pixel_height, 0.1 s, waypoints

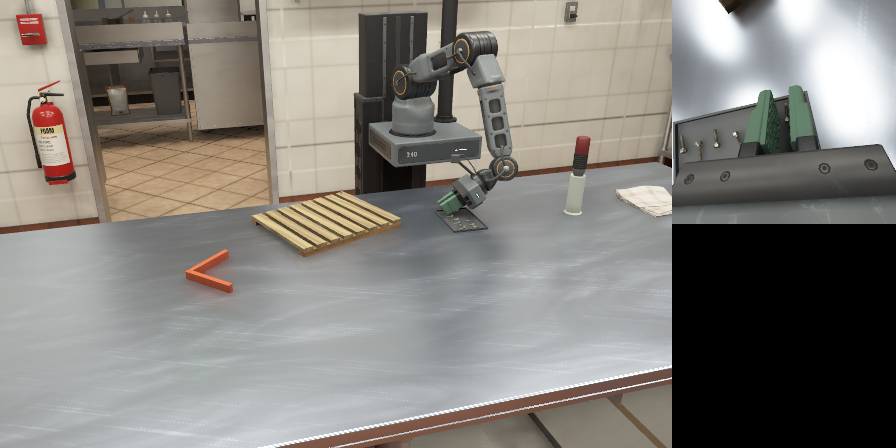R 293 612 1531, -84 54 -9, -11 0 99, 13. Base. Camera 638, -1 40 92, 100 2 0

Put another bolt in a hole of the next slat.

R444206025500500500487 B501500500
